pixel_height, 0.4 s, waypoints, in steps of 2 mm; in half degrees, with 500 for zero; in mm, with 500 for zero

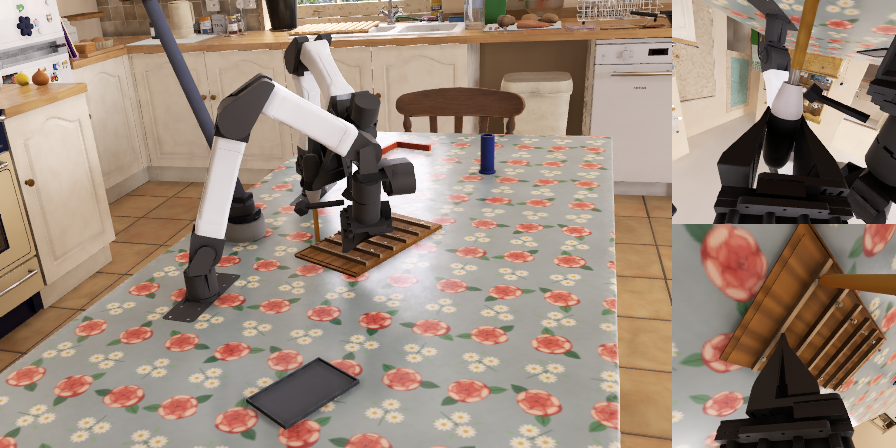R -24 597 1315, -5 93 37, -12 -37 92, 0. L -89 464 1362, -71 17 -68, 69 0 -72, 36. Camera 1389, -3 38 92, 100 7 0

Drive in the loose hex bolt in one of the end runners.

R344247396500500500500 L310185461500500500490
